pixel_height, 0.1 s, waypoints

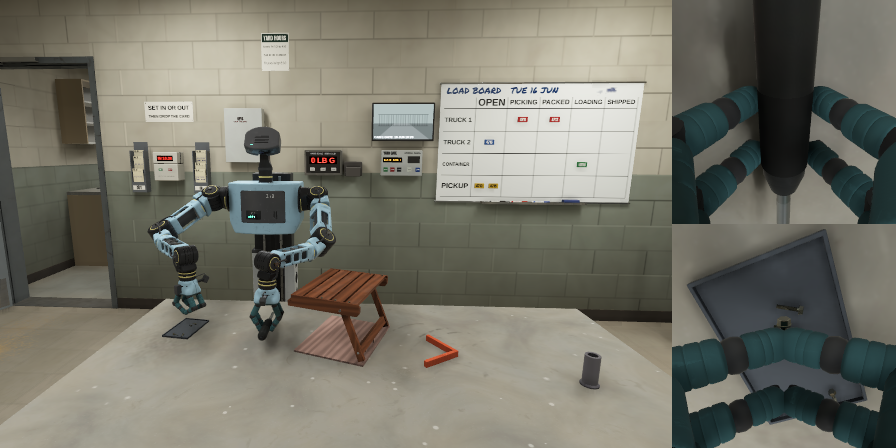R -525 579 1355, 0 100 0, 86 0 -51, 0, tips 19 -4 109, 19 5 108, -19 6 109, -19 -6 109. L -232 578 1264, -3 100 -2, -100 -3 2, 23, tips 19 20 131, 19 -19 130, -19 -19 130, -19 20 130. Base. Camera 625, 0 18 98, 100 0 0

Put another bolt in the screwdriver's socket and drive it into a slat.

R190312047500524500500t500502499i500497498m500496497r500504497 L258321059495492514486t500477490i500535480m500536478r500462475 B500499500
